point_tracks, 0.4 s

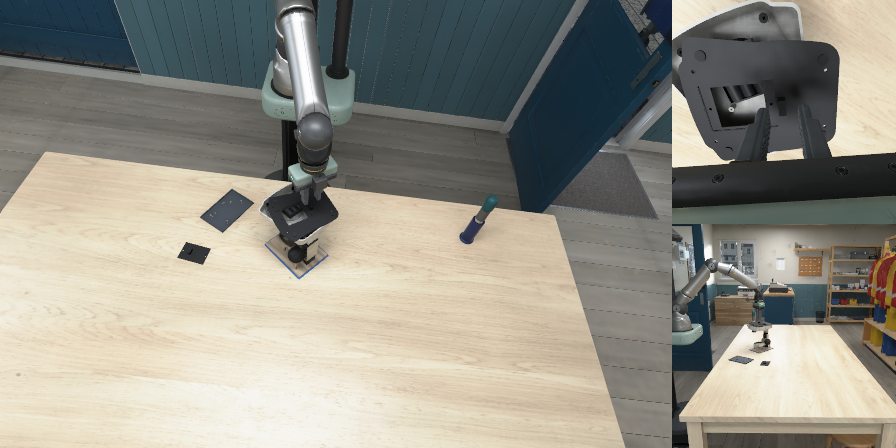R -65 -70 996, -9 56 82, 87 -36 35, 26. Base. Camera 1788, 9 -57 -82
0: (312.2, 164.5, 0.897)
1: (302.4, 199.2, 0.988)
2: (318.1, 193.2, 1.004)
base: (0.000, 0.000, 0.000)

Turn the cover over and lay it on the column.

0: (311.7, 165.1, 0.899)
1: (301.9, 199.6, 0.990)
2: (317.6, 193.6, 1.005)
